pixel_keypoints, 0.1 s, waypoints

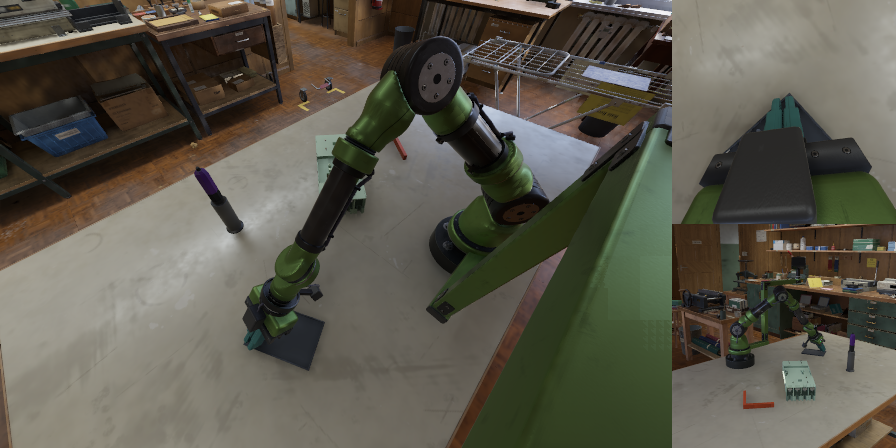R -169 237 462, -48 77 42, -63 -64 45, 6. Camera 536, 0 -58 -81

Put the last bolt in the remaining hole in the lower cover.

R441612492422673496417661490
